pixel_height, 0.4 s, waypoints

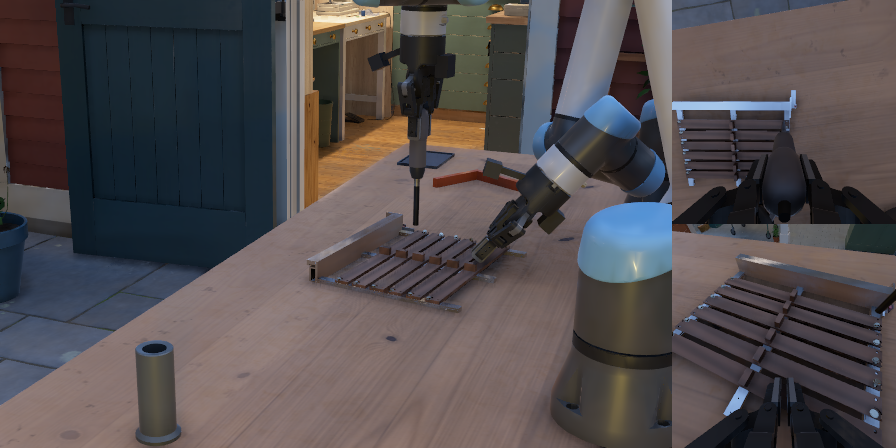R 245 474 1426, -64 76 7, 11 1 99, 6. L 145 308 1580, 0 100 -1, 50 1 87, 34. Camera 513, 0 29 96, 100 -1 0

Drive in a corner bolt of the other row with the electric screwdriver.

R485249033500500499502 L419123204500500500490
